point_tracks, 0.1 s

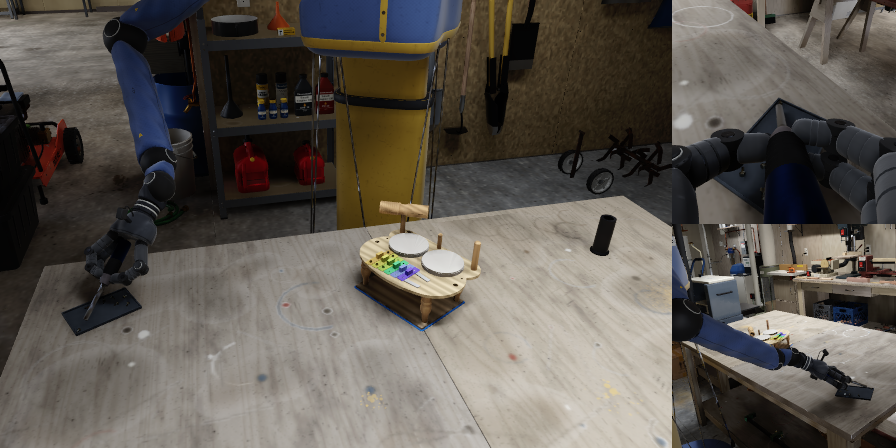R -522 130 1239, -32 84 -43, -93 -21 30, 12, tips 0 -19 157, 15 15 159, -15 15 160. Base. Camera 793, 0 -87 -50
0: (130.6, 235.1, 1.290)
1: (110.6, 281.9, 1.234)
2: (99.4, 278.6, 1.244)
3: (0.000, -0.019, 0.157)
4: (0.015, 0.015, 0.159)
5: (-0.015, 0.015, 0.160)
base: (0.000, 0.000, 0.000)

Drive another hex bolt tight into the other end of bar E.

0: (143.5, 242.6, 1.308)
1: (114.7, 284.4, 1.245)
2: (108.3, 281.7, 1.253)
3: (0.000, -0.004, 0.148)
4: (0.015, 0.000, 0.151)
5: (-0.015, 0.003, 0.153)
